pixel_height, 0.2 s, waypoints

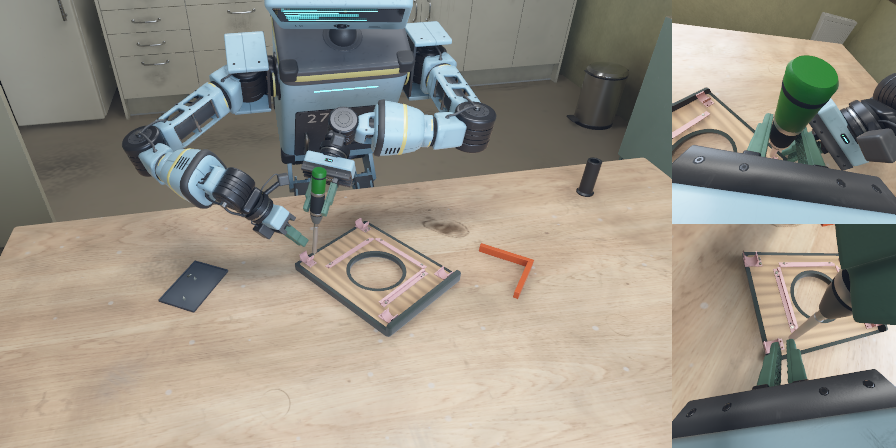R -93 780 973, 63 77 12, 59 -37 -72, 9. L -51 678 957, -29 55 -79, -95 -8 29, 31. Base. Camera 876, -1 60 80, 100 1 0

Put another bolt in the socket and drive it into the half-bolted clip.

R290242091476470502501 L307212184498495491469 B500500500
